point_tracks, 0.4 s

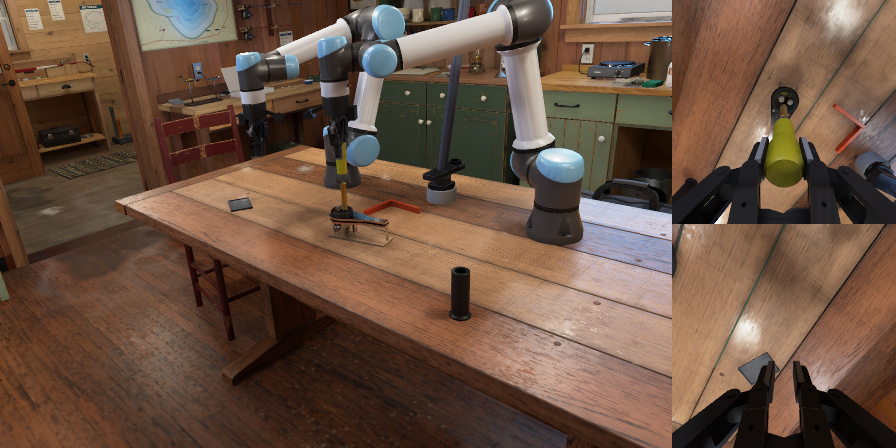R -247 -245 1716, 8 92 38, -24 39 -89, 21. L 12 -211 1480, 8 92 39, 26 -39 88, 34. Camera 641, -8 -92 -38
0: (254.1, 110.8, 1.670)
1: (261.4, 146.1, 1.734)
2: (256.8, 149.4, 1.698)
10: (335.6, 105.1, 1.434)
11: (341.6, 145.4, 1.504)
12: (336.7, 150.6, 1.456)

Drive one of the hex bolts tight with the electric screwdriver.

10: (335.8, 107.1, 1.436)
11: (341.1, 148.0, 1.500)
12: (337.4, 151.9, 1.464)
